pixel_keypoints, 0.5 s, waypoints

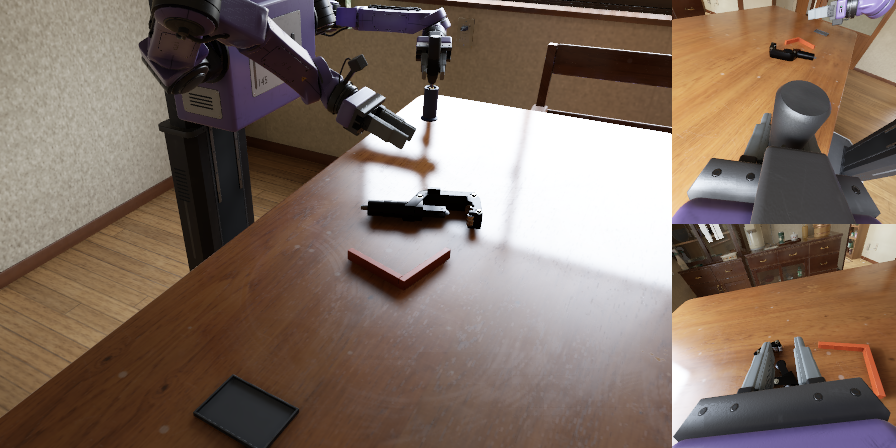R 127 -165 1059, 82 54 -18, -47 47 -75, 30. L 259 -402 1509, -11 83 -55, -99 -6 11, 36. Camera 600, -1 -85 -53

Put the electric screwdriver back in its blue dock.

R514319500 L596233502587276502604277502
